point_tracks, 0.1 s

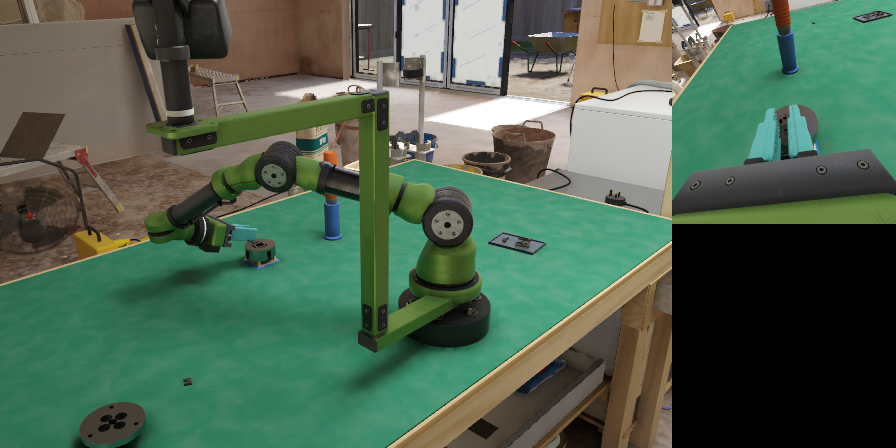R -201 21 1381, 70 7 71, 67 25 -69, 15. Camera 596, -3 -93 -37
0: (202.4, 228.9, 1.296)
1: (243.0, 230.1, 1.393)
2: (251.7, 234.0, 1.369)

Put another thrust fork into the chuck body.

0: (202.3, 230.4, 1.297)
1: (244.6, 232.3, 1.389)
2: (249.6, 234.6, 1.375)
